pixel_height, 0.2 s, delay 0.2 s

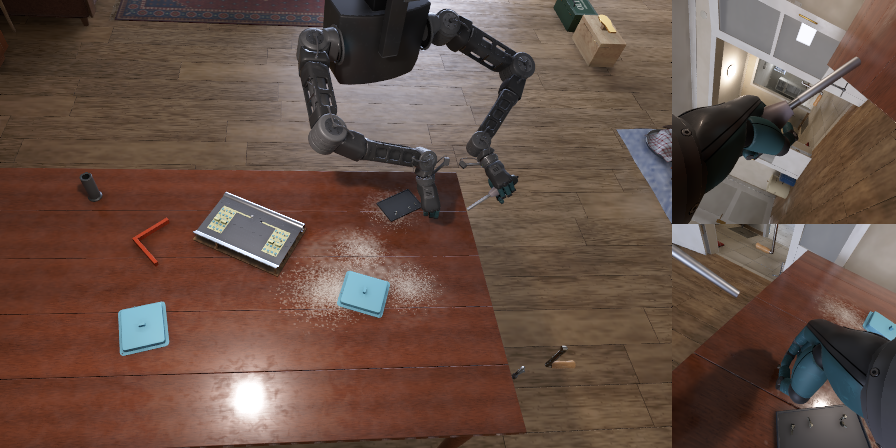R 461 1385 1101, 22 96 16, 13 13 -98, 0, tips 18 39 106, 19 52 108, 6 44 67, -10 42 59. L 706 1297 1102, 58 72 -39, -3 50 87, 0, tips 36 -63 103, 20 -35 70, 6 -33 70, -9 -31 65. Base. Camera 1419, 6 80 59, 100 -8 0

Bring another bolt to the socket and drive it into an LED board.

R437231013487466492500t500503499i500497498m500500500r500500500 L506199121500500500500t499499499i501491486m499486491r500488486 B500500500
